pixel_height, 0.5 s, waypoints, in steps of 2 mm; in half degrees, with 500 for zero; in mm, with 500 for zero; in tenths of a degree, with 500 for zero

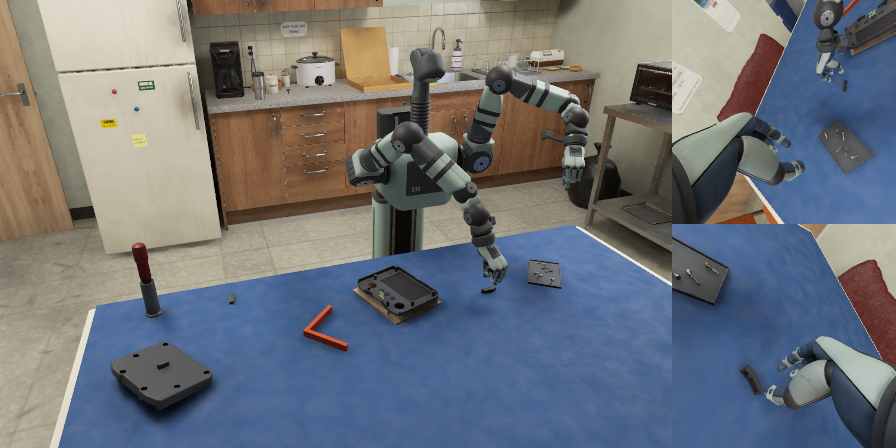R 432 794 1222, -7 98 20, 58 21 -79, 13, tips 12 21 104, 13 57 106, 6 36 62, -8 34 55. L 686 578 1400, 0 100 1, 25 -1 97, 13, tips 13 -21 104, 13 -58 105, 6 -37 62, -8 -34 55. Base. Camera 1615, -1 44 90, 100 3 0

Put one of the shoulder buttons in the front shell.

R492284393502500499501t500500500i500500500m500500500r500500500 L565183519500500500501t500500500i500500500m500500500r500500500 B500500500
